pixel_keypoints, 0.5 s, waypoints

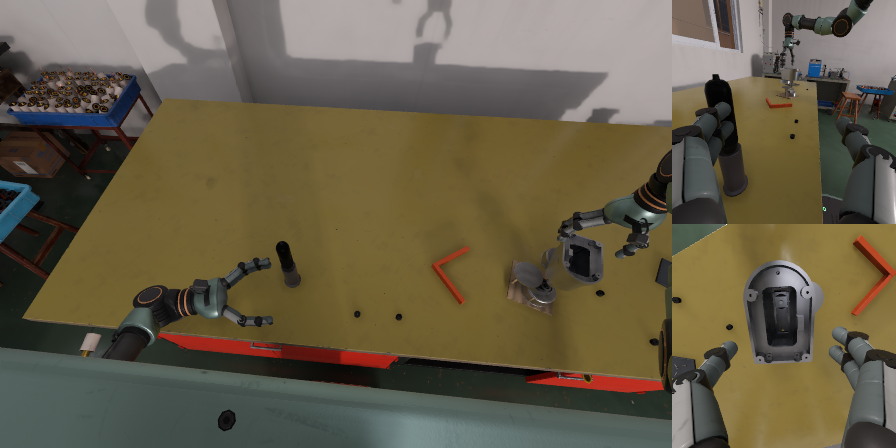R 582 43 679, -3 57 82, -90 -37 22, 104, tips 0 -62 145, 12 60 147, -12 59 147. L -160 149 671, 99 -13 9, 16 83 -54, 116, tips 0 68 146, 12 -66 147, -12 -66 147. Base. Camera 824, 0 -54 -84

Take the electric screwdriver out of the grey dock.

R798479501786543500722510502t500500500i500499500m500500500 L366584585420598606411529587t500500500i500501500m500500500 B500500500
